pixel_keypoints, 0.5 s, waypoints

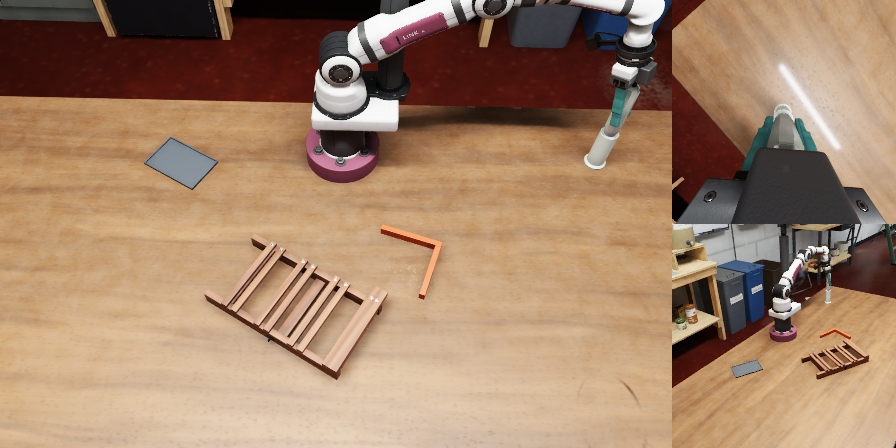R 595 -227 1241, 18 66 73, -71 60 -37, 30. Camera 1084, -3 -55 -84

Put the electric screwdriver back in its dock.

R792264500790325503772349498
